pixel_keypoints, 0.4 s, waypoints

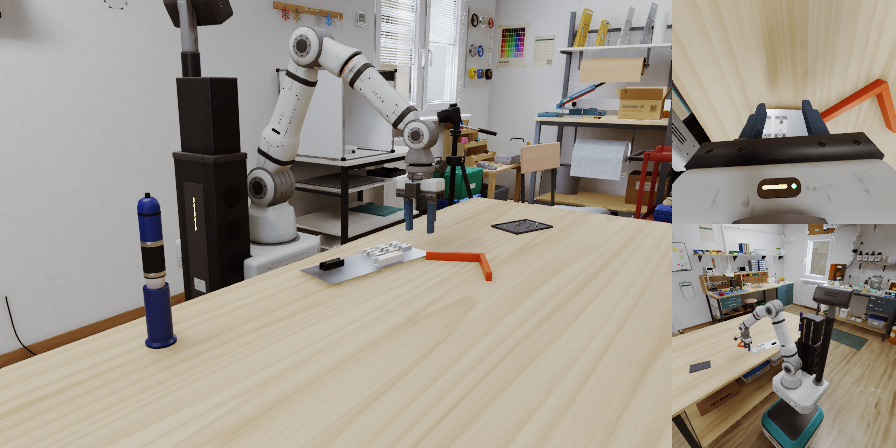R 207 7 1280, 2 98 19, 76 11 -64, 50. Base. Camera 1147, 0 -97 -25

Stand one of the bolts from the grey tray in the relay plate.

R612427544601498526626496541 B500500500
